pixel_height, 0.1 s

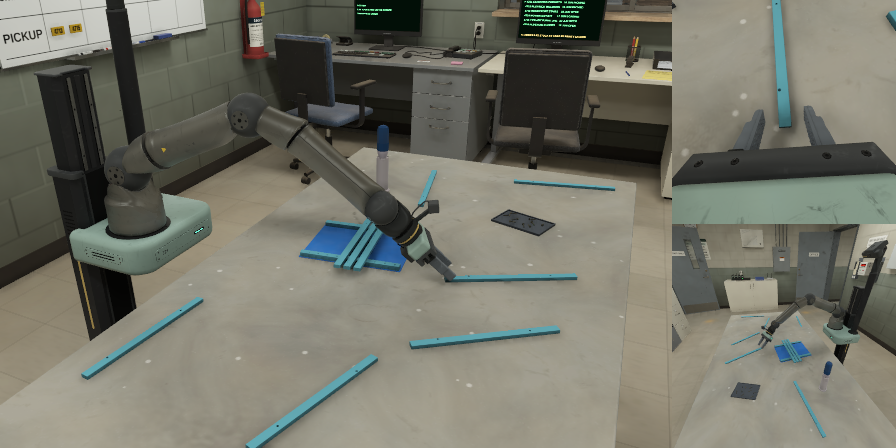R 250 691 1228, 71 70 0, 0 0 -100, 50. Base. Camera 725, -1 42 91, 100 2 0

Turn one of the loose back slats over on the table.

R446271023500500499500
